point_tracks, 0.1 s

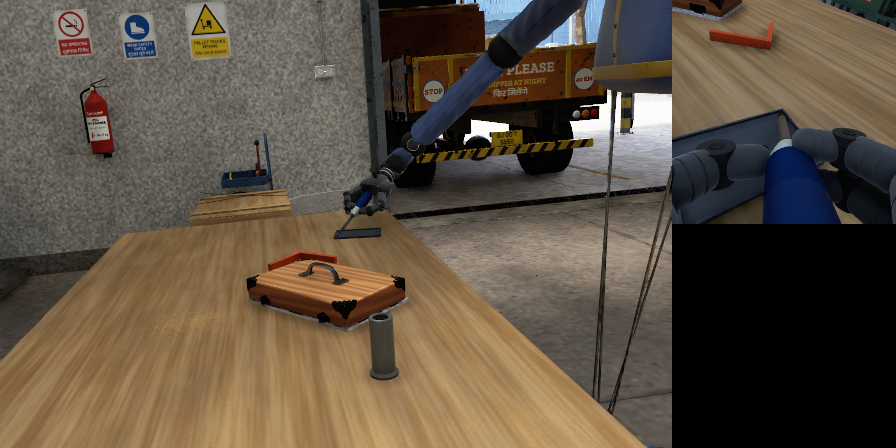R 64 -39 1915, -55 64 -53, -79 -19 58, 16, tips 0 -20 157, 15 15 158, -15 22 159. Base. Camera 1222, -8 -97 -23
0: (373.5, 188.6, 1.979)
1: (359.1, 212.1, 1.905)
2: (350.2, 210.2, 1.926)
3: (0.000, -0.020, 0.157)
4: (0.015, 0.015, 0.158)
5: (-0.015, 0.022, 0.159)
base: (0.000, 0.000, 0.000)

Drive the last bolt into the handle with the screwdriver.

0: (373.6, 188.4, 1.979)
1: (357.3, 211.6, 1.909)
2: (352.1, 210.5, 1.921)
3: (0.000, -0.008, 0.152)
4: (0.015, 0.010, 0.156)
5: (-0.015, 0.004, 0.149)
base: (0.000, 0.000, 0.001)
